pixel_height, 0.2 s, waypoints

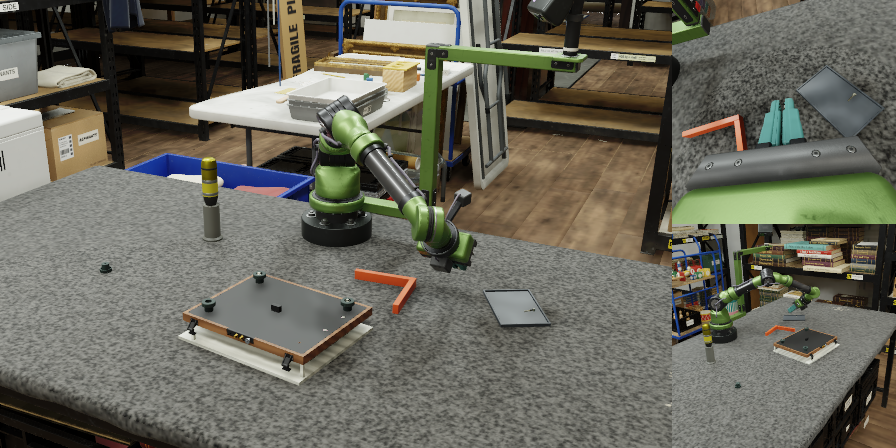R 244 633 1423, 39 62 68, 87 0 -49, 6. Camera 731, 0 36 93, 100 -1 0

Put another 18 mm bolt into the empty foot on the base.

R423258115478489511494
